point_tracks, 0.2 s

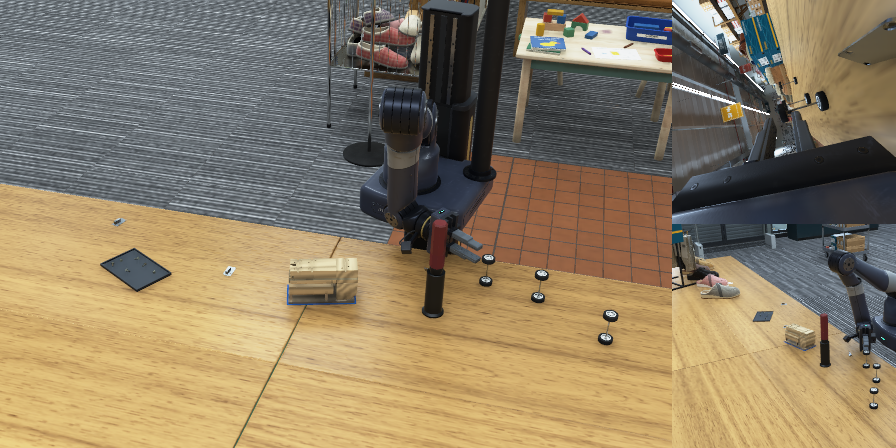R 316 64 1906, 70 42 -57, -4 83 56, 24. Base. Camera 1120, 1 -85 -53
0: (433.4, 228.6, 1.975)
1: (475.4, 243.2, 1.894)
2: (472.7, 258.9, 1.918)
base: (0.000, 0.000, 0.000)

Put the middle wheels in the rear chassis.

0: (439.2, 231.5, 1.964)
1: (481.6, 246.4, 1.883)
2: (478.8, 262.2, 1.908)
